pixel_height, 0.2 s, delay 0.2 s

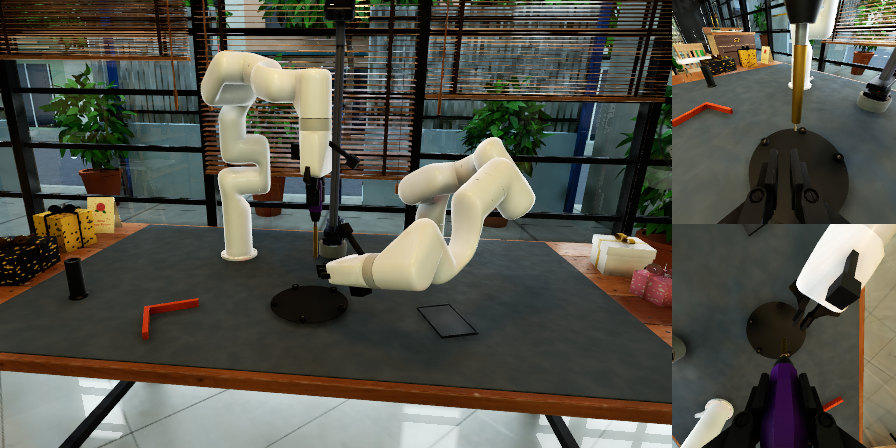R -46 211 957, 1 100 0, -30 0 -96, 29. L -14 386 903, -67 29 68, 72 1 70, 12. Camera 528, 0 29 96, 100 -2 0

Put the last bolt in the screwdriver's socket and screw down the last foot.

R328209276500500500471 L326284130473503477500
